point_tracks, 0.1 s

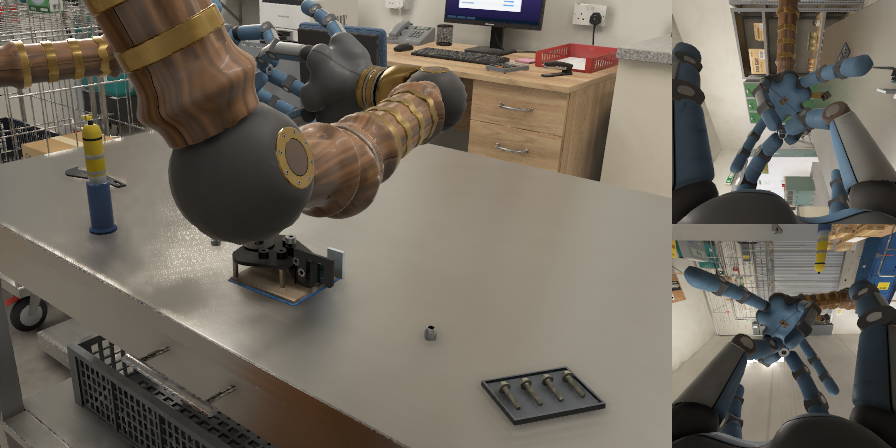R -95 -227 1060, -77 -26 58, -44 -46 -78, 11, tips 0 -15 179, 119 0 176, 0 16 179, -117 0 177. L -98 -228 1065, 77 24 -59, -46 85 -24, 12, tips 0 16 163, 135 0 167, 0 -16 163, -134 0 167. Base. Camera 488, 1 -93 -37
0: (332.9, 80.6, 0.990)
1: (275.9, 75.5, 1.073)
2: (265.1, 62.2, 1.048)
3: (0.000, -0.015, 0.179)
4: (0.119, 0.000, 0.176)
5: (0.000, 0.016, 0.179)
6: (-0.117, 0.000, 0.177)
10: (214.5, 60.5, 1.136)
11: (263.4, 78.3, 1.061)
12: (273.9, 60.7, 1.068)
13: (0.000, 0.016, 0.163)
14: (0.135, 0.000, 0.167)
15: (0.000, -0.016, 0.163)
16: (-0.134, 0.000, 0.167)
base: (0.000, 0.000, 0.000)

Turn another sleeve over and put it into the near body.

0: (332.9, 80.6, 0.990)
1: (273.9, 73.1, 1.068)
2: (267.0, 64.7, 1.053)
3: (0.000, -0.009, 0.175)
4: (0.116, 0.000, 0.177)
5: (0.000, 0.006, 0.173)
6: (-0.116, 0.000, 0.177)
10: (214.5, 60.5, 1.136)
11: (263.4, 78.3, 1.061)
12: (274.0, 60.6, 1.069)
13: (0.000, 0.017, 0.163)
14: (0.134, 0.000, 0.167)
15: (0.000, -0.017, 0.163)
